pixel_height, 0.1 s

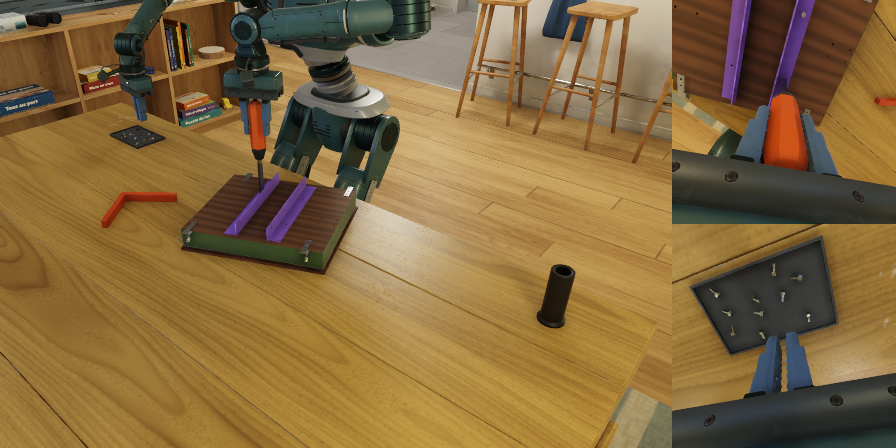R -576 605 1591, 0 100 0, -69 0 72, 7. L -166 454 1120, 0 100 0, -98 0 22, 30. Base. Camera 661, 0 52 85, 100 0 0

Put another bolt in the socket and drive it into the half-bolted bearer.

R141115056500500500501 L256129204500500500471 B500500500
